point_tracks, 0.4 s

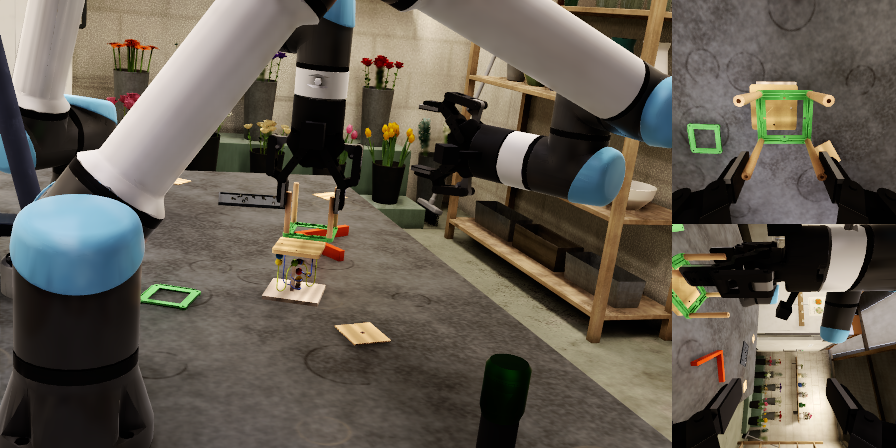R 132 -127 1188, -72 -25 64, 10 -96 -26, 85. L -37 -37 1173, -10 96 27, 99 13 -9, 72. Camera 439, 10 -96 -26
0: (492.2, 152.8, 1.111)
1: (419.0, 172.0, 1.202)
2: (428.2, 101.9, 1.175)
10: (317.3, 116.2, 1.141)
11: (340.8, 201.4, 1.169)
12: (279.0, 193.6, 1.177)

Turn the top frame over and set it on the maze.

0: (492.3, 152.8, 1.111)
1: (419.0, 172.1, 1.201)
2: (428.2, 101.9, 1.175)
10: (315.4, 120.9, 1.143)
11: (334.7, 205.4, 1.173)
12: (279.7, 197.7, 1.180)
